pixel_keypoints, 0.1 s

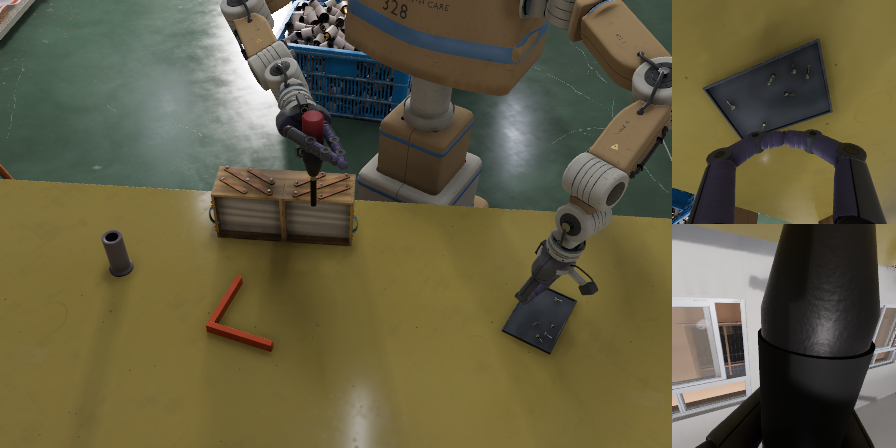R -25 -99 1049, 28 67 -68, 96 -18 21, 0, tips 0 24 143, 0 31 158. L 370 138 1257, -14 63 76, -78 40 -47, 0, tips 0 7 130, 0 -6 130. Base. Camera 1781, 1 -71 -70

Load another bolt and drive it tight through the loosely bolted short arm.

R465340499478407500490404500t508534464i492438478 L705541497671598496675588498t500498499i500503499 B500500500
